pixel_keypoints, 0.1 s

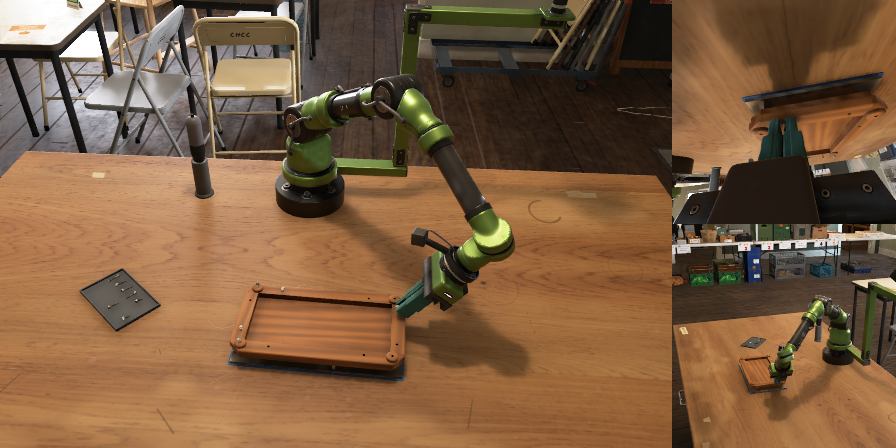R 129 155 1066, -60 59 54, -10 61 -78, 6. Camera 830, 1 -79 -61

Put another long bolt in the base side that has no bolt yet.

R614571500568611505568635495
